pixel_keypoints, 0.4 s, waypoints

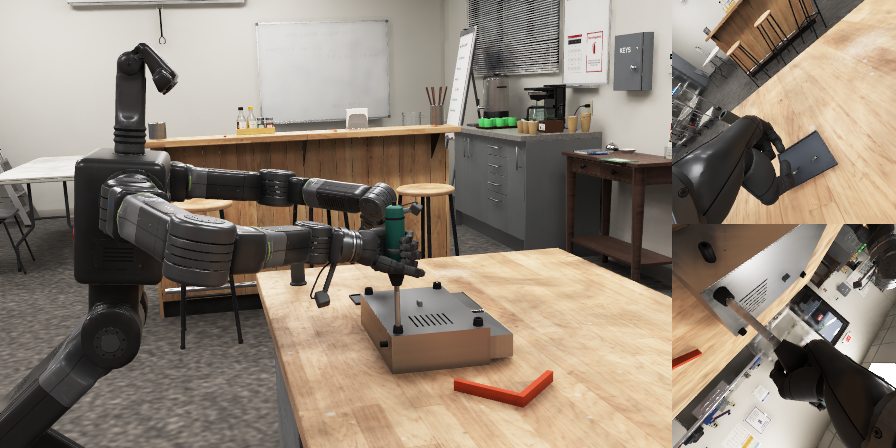R 170 72 1347, 94 12 -32, 32 1 95, 0, tips 37 64 103, 19 34 73, 5 33 73, -9 28 70, -20 27 70. L 97 120 1852, 4 98 18, 23 17 -96, 4, tips 17 -33 106, 18 -61 108, 6 -44 74, -10 -40 66, -21 -39 60. Base. Camera 1303, -4 -98 -19

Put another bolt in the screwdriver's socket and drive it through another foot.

R529547501590560501592559501t497511493i502510478m499512481r498514477l498514477 L535500500538570502537568498t500500500i500500500m500500500r500501499l500500499 B500500500
